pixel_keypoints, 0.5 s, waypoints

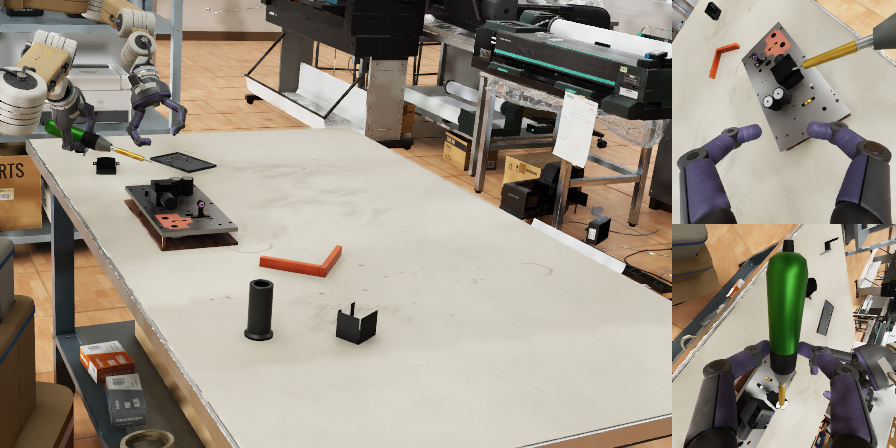R -538 -186 2058, 6 45 89, 32 -85 41, 27, tips 0 -22 145, 0 21 146. L -386 -185 2133, 29 90 -32, -93 34 14, 47, tips 0 32 130, 0 -31 131. Base. Camera 1457, 8 -94 -33

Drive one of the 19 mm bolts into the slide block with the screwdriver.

R237317480259363487269346479t500528486i500461481 L310320488315365459342358476t500499500i500500500
